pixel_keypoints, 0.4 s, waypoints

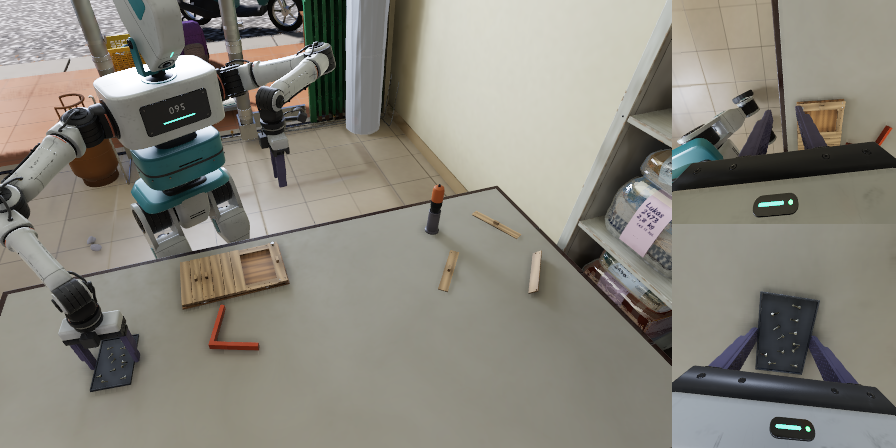R -572 350 1111, 2 75 67, 98 -14 13, 96. L -172 -141 1325, 2 75 66, 37 61 -70, 43. Base. Camera 1761, -2 -75 -66

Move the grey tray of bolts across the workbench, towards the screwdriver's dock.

R255644471252692473296681472 L439380500 B500500500
